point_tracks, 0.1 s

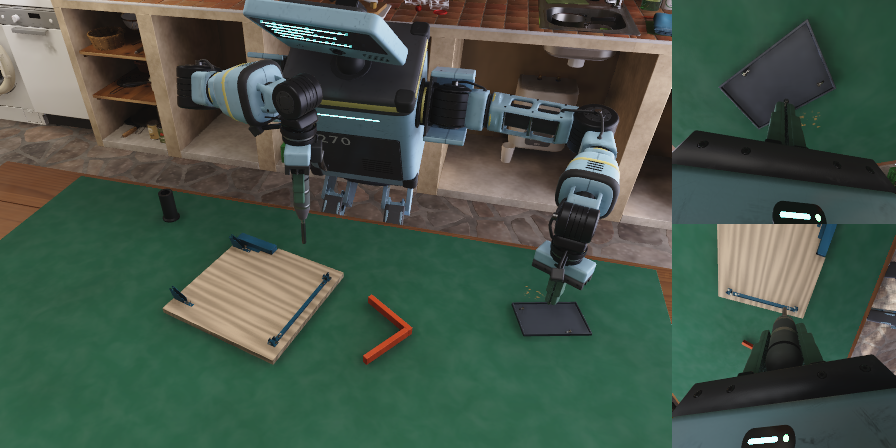R -74 -68 1087, -2 79 61, 2 -61 80, 35. L 481 163 1168, 2 80 60, -70 -42 58, 2. Base. Camera 889, -1 -80 -60
0: (297.8, 138.3, 1.015)
1: (298.2, 197.7, 1.066)
2: (300.2, 182.9, 1.109)
10: (564.9, 255.1, 1.096)
11: (547.1, 293.9, 1.175)
12: (556.3, 298.8, 1.162)
base: (0.000, 0.000, 0.000)

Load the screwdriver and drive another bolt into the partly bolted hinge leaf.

0: (297.9, 137.7, 1.014)
1: (298.6, 195.9, 1.069)
2: (300.0, 183.7, 1.105)
10: (565.3, 253.6, 1.094)
11: (547.9, 292.8, 1.172)
12: (556.4, 297.3, 1.160)
